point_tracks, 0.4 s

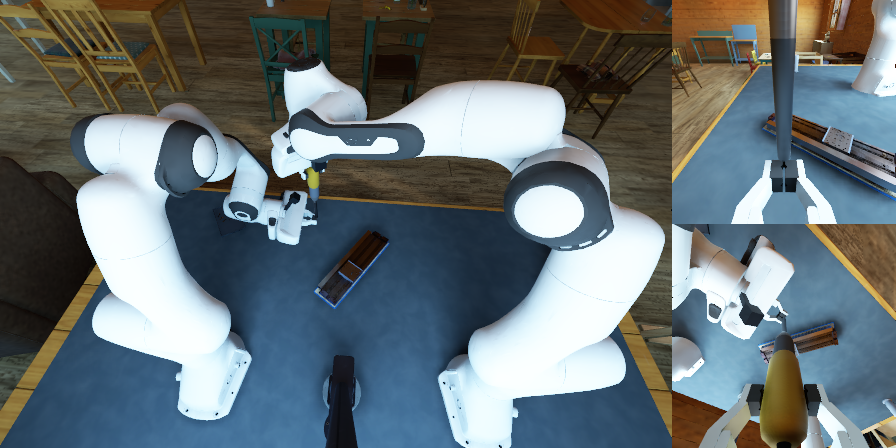R -64 -144 783, 0 59 80, 85 -42 31, 34. L -75 -16 958, 98 16 7, -9 81 -58, 2. Camera 904, 0 -59 -81
0: (308.3, 133.2, 0.687)
1: (302.7, 174.0, 0.775)
2: (320.2, 166.8, 0.792)
10: (276.6, 212.3, 0.950)
11: (312.0, 220.8, 0.952)
12: (312.9, 215.6, 0.965)

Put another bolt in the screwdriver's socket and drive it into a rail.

0: (308.0, 132.8, 0.686)
1: (308.8, 171.9, 0.778)
2: (314.3, 168.3, 0.786)
10: (276.5, 212.3, 0.950)
11: (311.9, 220.6, 0.953)
12: (312.8, 215.8, 0.964)
